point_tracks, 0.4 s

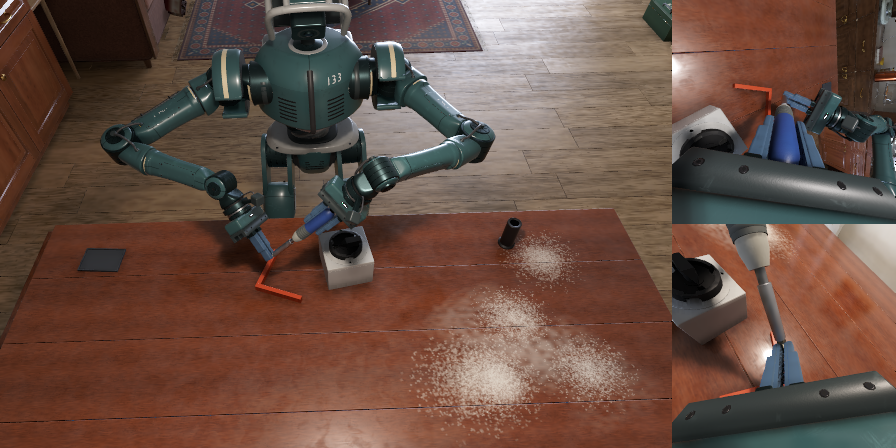R -170 77 1213, 53 83 16, -35 39 -85, 4. L -49 0 1128, -70 50 51, -68 -70 -23, 29. Base. Camera 1121, -1 -64 -77
0: (240.6, 213.8, 1.193)
1: (269.8, 251.4, 1.223)
2: (265.4, 255.6, 1.203)
10: (350.5, 195.5, 1.067)
11: (306.8, 215.4, 1.123)
12: (321.2, 230.2, 1.134)
base: (0.000, 0.000, 0.000)

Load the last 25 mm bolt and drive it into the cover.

0: (243.1, 211.2, 1.188)
1: (272.4, 249.1, 1.215)
2: (268.7, 252.7, 1.198)
10: (350.1, 195.8, 1.068)
11: (310.5, 219.8, 1.127)
12: (316.5, 226.0, 1.131)
